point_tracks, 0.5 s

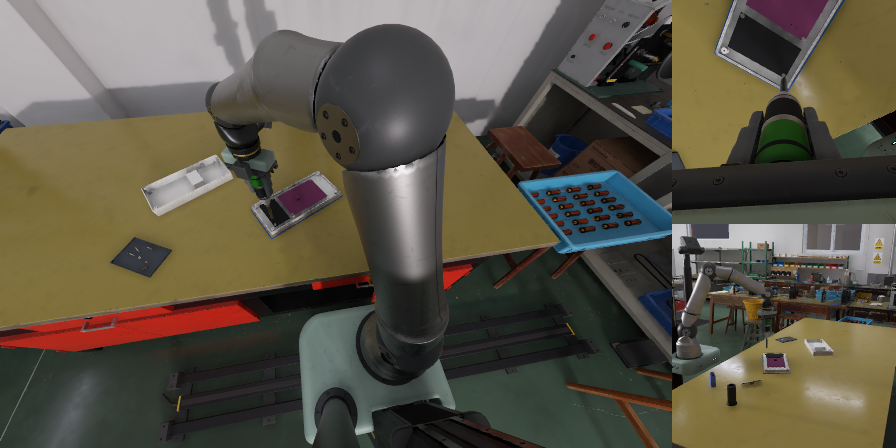R -200 -93 599, -1 57 82, 96 25 -16, 37. Base. Camera 643, 0 -55 -83
0: (246.0, 150.9, 0.500)
1: (250.6, 185.8, 0.604)
2: (269.9, 190.6, 0.595)
base: (0.000, 0.000, 0.000)

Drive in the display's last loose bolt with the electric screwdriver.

0: (246.3, 153.3, 0.505)
1: (252.5, 188.0, 0.607)
2: (268.3, 191.9, 0.600)
